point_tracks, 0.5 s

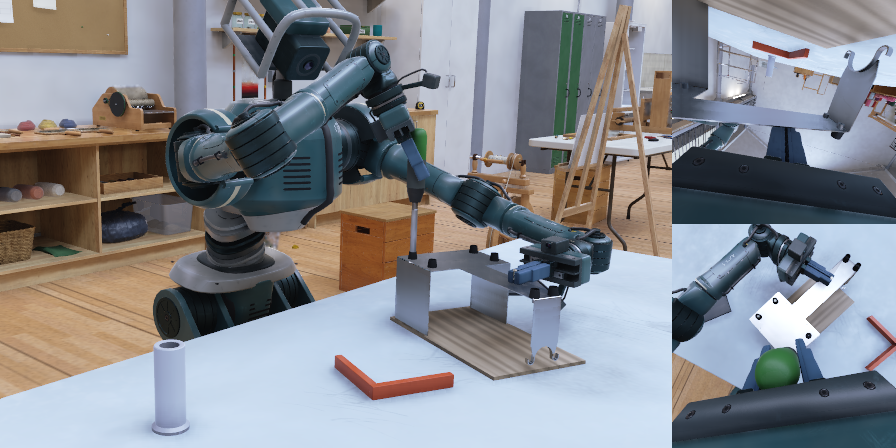R 149 -92 1415, 45 88 13, -9 19 -98, 32. L 292 84 1303, -77 16 -62, 64 17 -75, 2. Base. Camera 465, 2 -98 -20
0: (390.1, 107.7, 1.399)
1: (420.3, 168.0, 1.441)
2: (420.8, 171.9, 1.390)
10: (561.9, 261.1, 1.377)
11: (522.6, 276.8, 1.294)
12: (511.7, 273.9, 1.311)
base: (0.000, 0.000, 0.000)

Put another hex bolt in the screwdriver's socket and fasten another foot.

0: (391.7, 95.9, 1.393)
1: (422.1, 157.8, 1.420)
2: (422.3, 159.2, 1.400)
10: (561.6, 263.3, 1.377)
11: (522.0, 279.7, 1.296)
12: (511.9, 276.9, 1.311)
